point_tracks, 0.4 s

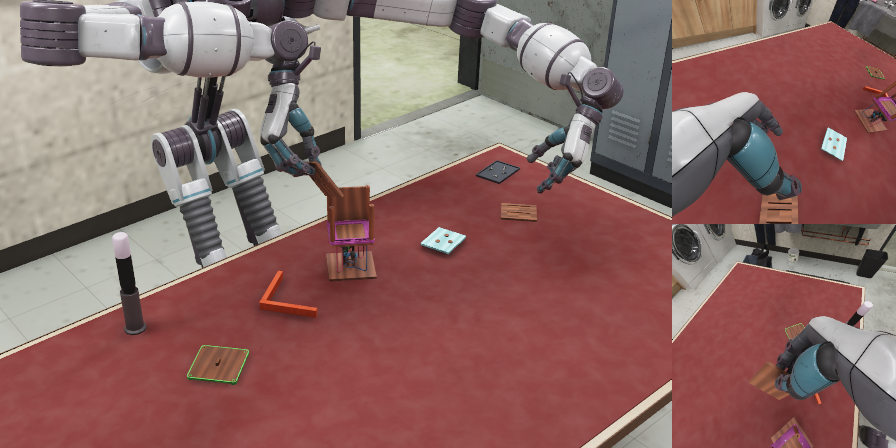R -54 -121 1799, 55 76 34, -69 65 -34, 0, tips 22 48 153, 34 68 154, 10 68 154. L 497 -129 2166, -64 55 54, -8 -74 67, 55, tips 21 -6 153, 21 -110 155, 8 -54 93. Base. Camera 1180, -2 -86 -51
0: (274.7, 116.2, 1.759)
1: (312.1, 160.4, 1.802)
2: (305.2, 166.5, 1.796)
3: (0.022, 0.048, 0.153)
4: (0.034, 0.068, 0.154)
5: (0.010, 0.068, 0.154)
10: (575.9, 141.2, 2.102)
11: (533.9, 159.9, 2.191)
12: (541.2, 181.5, 2.141)
13: (0.021, -0.006, 0.153)
14: (0.021, -0.110, 0.155)
15: (0.008, -0.054, 0.093)
base: (0.000, 0.000, 0.000)

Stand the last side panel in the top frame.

0: (270.3, 125.4, 1.846)
1: (302.0, 169.2, 1.896)
2: (294.2, 174.3, 1.894)
3: (0.024, 0.072, 0.144)
4: (0.032, 0.057, 0.150)
5: (0.007, 0.055, 0.147)
10: (575.6, 141.5, 2.148)
11: (539.8, 165.2, 2.242)
12: (544.1, 183.0, 2.184)
